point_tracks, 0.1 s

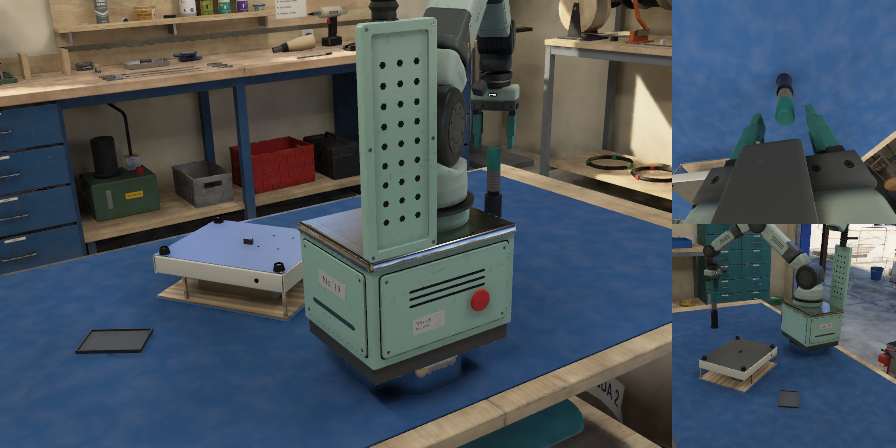R 348 -181 1602, 5 94 34, 92 9 -38, 60. Camera 608, -5 -94 -34
0: (494.4, 85.8, 1.561)
1: (475.2, 139.8, 1.617)
2: (511.6, 141.4, 1.586)

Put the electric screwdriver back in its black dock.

0: (494.8, 78.2, 1.555)
1: (475.4, 132.7, 1.611)
2: (512.0, 134.1, 1.580)
